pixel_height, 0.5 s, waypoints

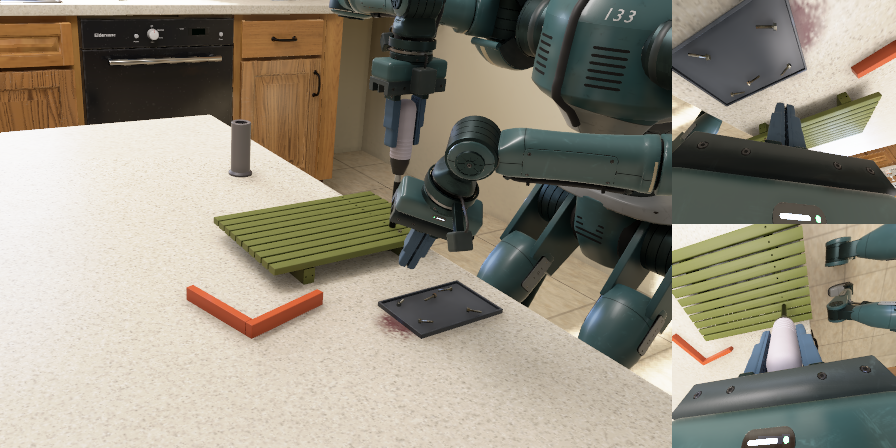R 124 303 1066, 0 100 -1, 84 0 55, 33. L 133 426 894, -23 90 38, -96 -26 3, 2. Base. Camera 490, 3 39 92, 100 -7 0

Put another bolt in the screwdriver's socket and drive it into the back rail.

R403125205500500500467 L404233078568469510498
